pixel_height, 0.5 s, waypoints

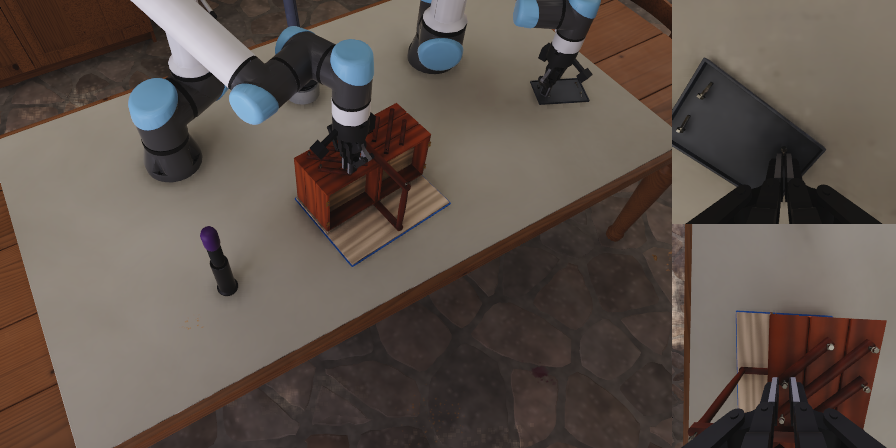R 31 914 766, 0 100 0, -63 0 78, 11. L 613 1090 1193, 0 100 0, -73 0 -68, 2. Camera 1119, 0 83 55, 100 0 0

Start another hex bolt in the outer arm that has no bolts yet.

R348161203500404500500 L546086029500501500499
